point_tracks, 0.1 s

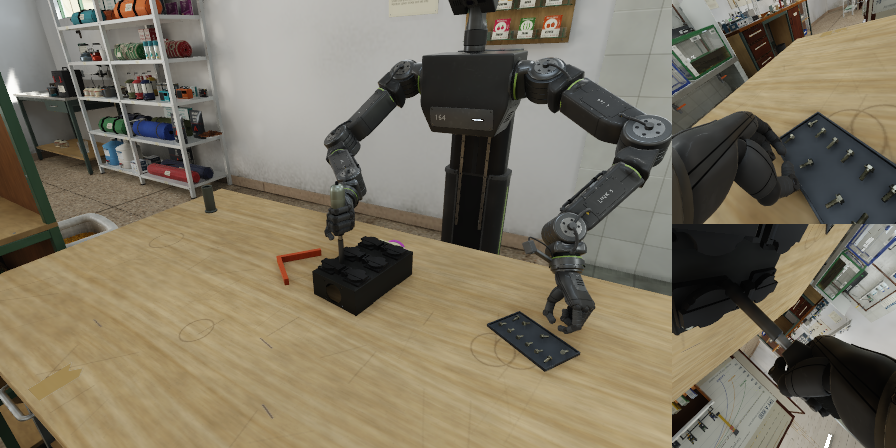R -31 15 902, -77 39 -51, 64 43 -63, 0, tips 31 55 85, 16 28 63, 5 26 63, -7 22 60, -18 22 59. L 446 211 807, -29 90 32, -27 -39 88, 4, tips 15 -28 90, 15 -51 92, 5 -37 62, -9 -34 56, -18 -33 50. Base. Camera 577, -5 -91 -42
0: (360.1, 210.1, 0.964)
1: (318.6, 227.6, 0.908)
2: (324.1, 231.5, 0.896)
3: (0.031, 0.055, 0.085)
4: (0.016, 0.028, 0.063)
5: (0.005, 0.026, 0.063)
6: (-0.007, 0.022, 0.060)
7: (-0.018, 0.022, 0.059)
10: (583.0, 275.8, 0.769)
11: (550.1, 323.1, 0.817)
12: (559.0, 330.4, 0.796)
13: (0.015, -0.028, 0.090)
14: (0.015, -0.051, 0.092)
15: (0.005, -0.037, 0.062)
16: (-0.009, -0.034, 0.056)
17: (-0.018, -0.033, 0.050)
base: (0.000, 0.000, 0.000)

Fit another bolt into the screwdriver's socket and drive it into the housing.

0: (360.0, 210.6, 0.964)
1: (318.4, 227.9, 0.909)
2: (323.9, 231.8, 0.896)
3: (0.029, 0.059, 0.083)
4: (0.018, 0.037, 0.046)
5: (0.005, 0.038, 0.046)
6: (-0.008, 0.036, 0.043)
7: (-0.018, 0.033, 0.038)
10: (581.8, 277.6, 0.769)
11: (548.8, 324.6, 0.818)
12: (557.3, 331.8, 0.797)
17: (-0.017, -0.033, 0.050)
